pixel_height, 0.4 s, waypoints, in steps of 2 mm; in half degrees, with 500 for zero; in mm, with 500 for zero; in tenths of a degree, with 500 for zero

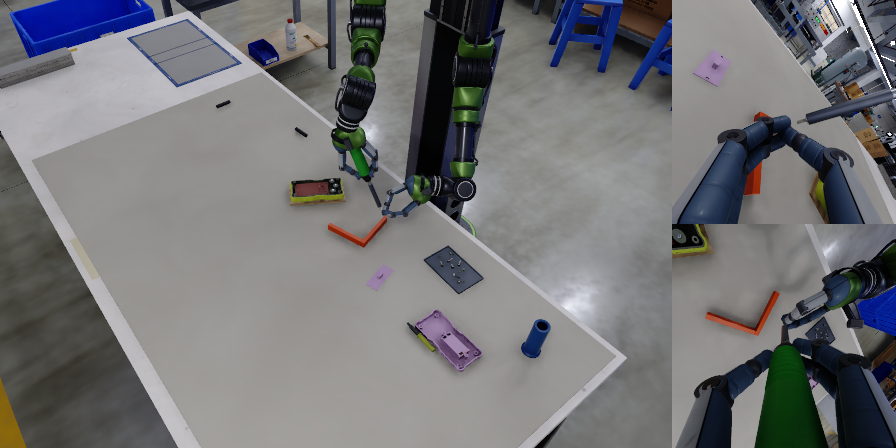R 76 1008 1152, 39 91 -17, 92 -38 4, 19, tips 0 -18 144, 12 17 145, -12 19 146. L 146 1141 1133, -83 31 -47, -54 -67 51, 0, tips 0 2 144, 12 -1 145, -12 -4 146. Base. Camera 1995, 0 73 69, 100 0 0

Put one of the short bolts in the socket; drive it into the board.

R348164495503498508485t500528485i500480491m500474489 L375206425493505492501t500505501i500495501m500497500 B500500500
